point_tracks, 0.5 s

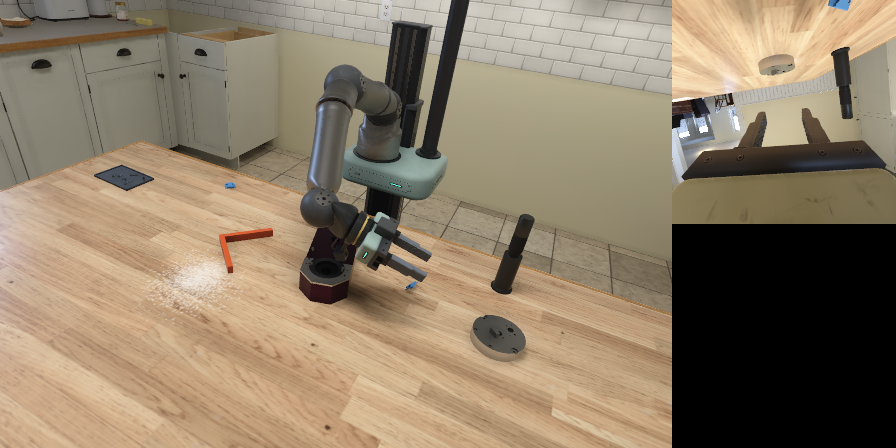R 164 78 813, 87 49 -2, 33 -56 76, 51. Base. Camera 617, 8 -84 -53
0: (366.0, 232.9, 0.815)
1: (417.4, 275.5, 0.786)
2: (423.7, 252.3, 0.840)
base: (0.000, 0.000, 0.000)

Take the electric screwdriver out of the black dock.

0: (427.3, 204.5, 0.771)
1: (467.3, 252.3, 0.802)
2: (455.0, 230.2, 0.859)
